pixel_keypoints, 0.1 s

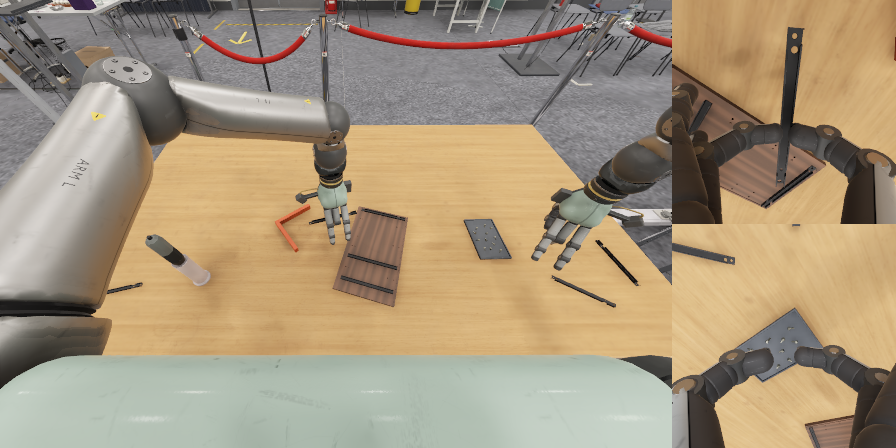R 548 22 591, 0 57 82, -50 71 -49, 16, tips 0 -18 129, 23 103 129, 0 16 131, -23 101 131. L -9 -19 688, 2 61 79, -27 -76 59, 3, tips 0 13 129, 23 -78 145, 0 -9 130, -23 -78 145. Base. Head 0 55. Camera 630, 0 -57 -82

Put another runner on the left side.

R749467501707503504707521497t500500501i500500500m500500500r500503497 L509452494508492490508498498t500496497i500500500m500508495r500500500
